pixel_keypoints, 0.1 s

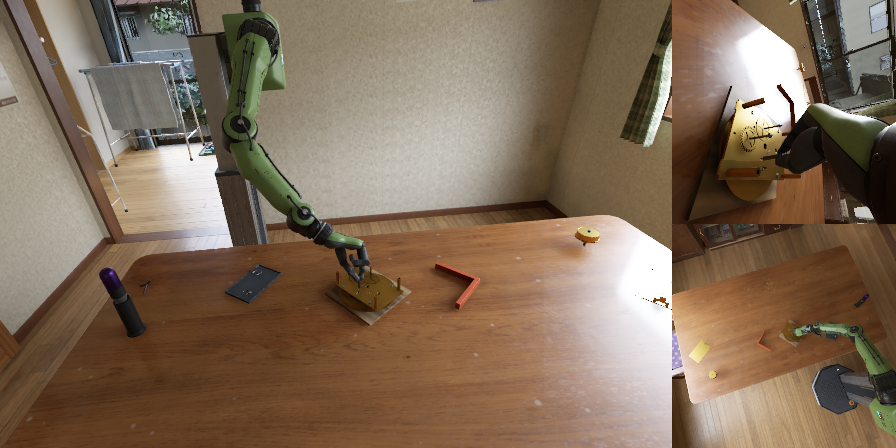R 61 141 958, 30 95 -3, 94 -29 18, 0, tips 15 41 124, 16 53 125, 6 44 70, -10 41 62. Base. Camera 1440, -6 -86 -51

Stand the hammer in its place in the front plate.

R508514502517579501526575502t500502499i501497500m500500499r500500500
